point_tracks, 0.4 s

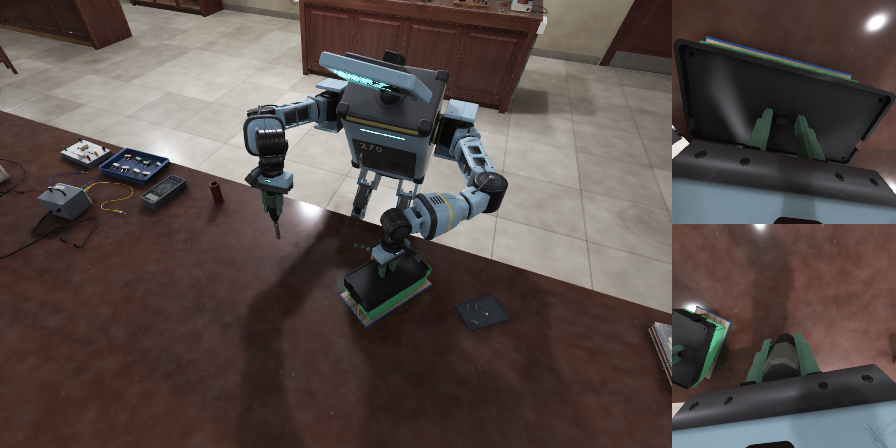R -187 -44 1021, -7 82 57, -96 -21 19, 29. L 162 147 1091, -1 70 71, -82 40 -40, 32. Base. Camera 1009, 1 -70 -72
0: (270.7, 171.7, 0.953)
1: (279.9, 209.9, 1.016)
2: (264.7, 206.5, 1.026)
10: (390.8, 244.5, 1.005)
11: (379.7, 272.9, 1.081)
12: (392.2, 265.5, 1.102)
base: (0.000, 0.000, 0.000)

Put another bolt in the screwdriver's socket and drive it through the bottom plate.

0: (270.8, 171.3, 0.953)
1: (278.3, 209.2, 1.017)
2: (266.2, 206.5, 1.024)
10: (393.7, 232.5, 0.968)
11: (384.8, 261.2, 1.047)
12: (392.2, 257.2, 1.059)
